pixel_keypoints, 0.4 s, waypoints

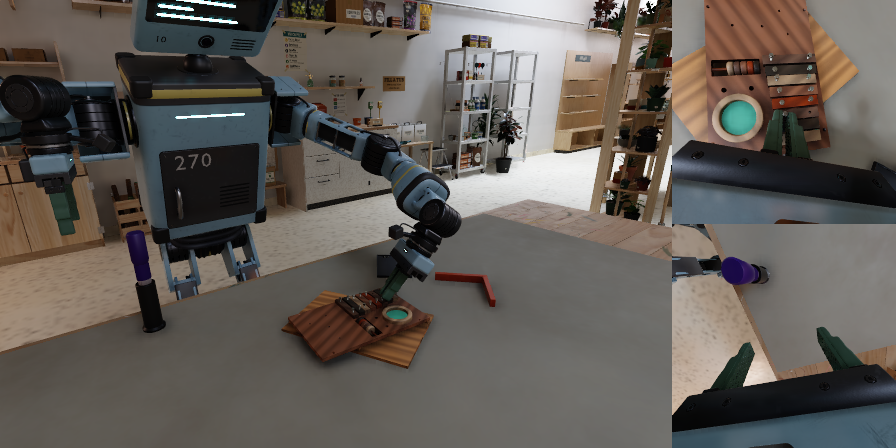R -478 -6 676, 3 95 32, 49 26 -83, 85. L 117 159 866, -55 82 15, -20 -30 93, 6. Base. Camera 472, -3 -95 -31

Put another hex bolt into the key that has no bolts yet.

R217393500 L579538500547595508552607492 B500500500
